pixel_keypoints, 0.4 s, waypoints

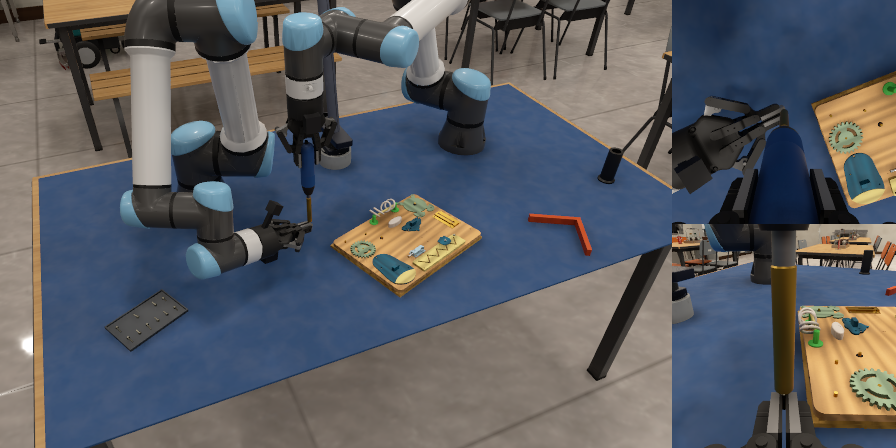R -80 10 1330, 70 -24 67, 69 45 -56, 2. L -63 -151 1219, 0 78 63, 93 -22 28, 32. Camera 925, 1 -78 -63

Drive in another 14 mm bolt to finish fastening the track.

R426525500464503498468507501 L470323499475395497468398501
